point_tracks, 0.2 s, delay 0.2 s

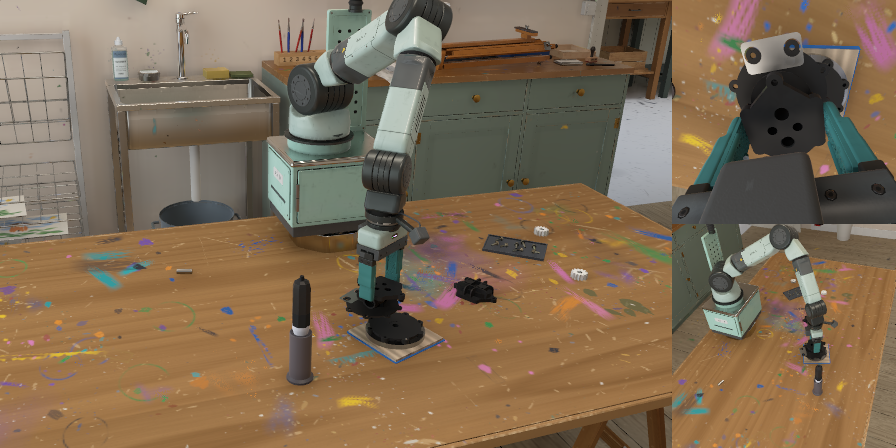R 82 114 1416, -3 92 39, 61 -29 74, 73. Camera 775, 4 -92 -39
0: (382.6, 224.9, 1.369)
1: (364.3, 292.9, 1.381)
2: (392.8, 275.4, 1.450)

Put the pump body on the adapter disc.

0: (404.7, 239.1, 1.387)
1: (385.5, 303.3, 1.410)
2: (415.5, 290.8, 1.458)
